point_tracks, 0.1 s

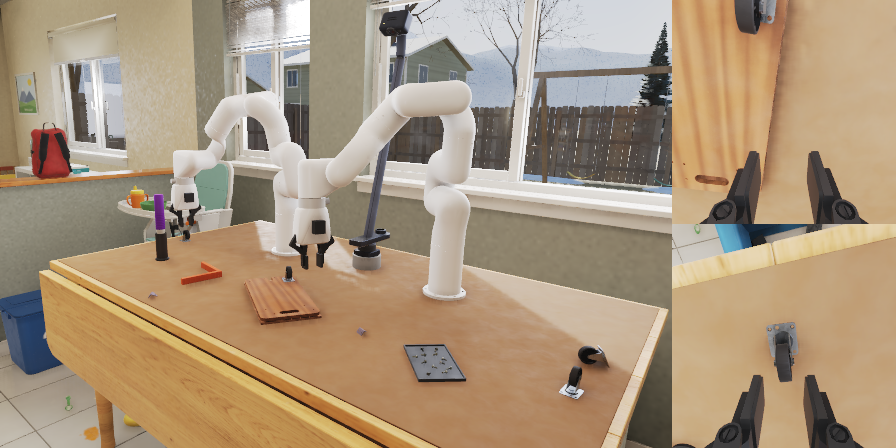R -613 -15 1936, -2 98 21, 78 -12 61, 32. L -67 101 1347, 0 99 16, 89 -7 45, 38. Camera 500, 2 -98 -21
0: (183.7, 190.1, 1.911)
1: (178.8, 220.0, 1.921)
2: (191.2, 218.6, 1.952)
10: (311.0, 216.7, 1.328)
11: (320.6, 257.4, 1.360)
12: (302.1, 259.6, 1.333)

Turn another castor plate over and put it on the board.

0: (183.7, 190.1, 1.911)
1: (178.8, 220.0, 1.921)
2: (191.2, 218.5, 1.952)
10: (321.9, 220.4, 1.293)
11: (332.3, 262.1, 1.324)
12: (314.2, 265.0, 1.294)
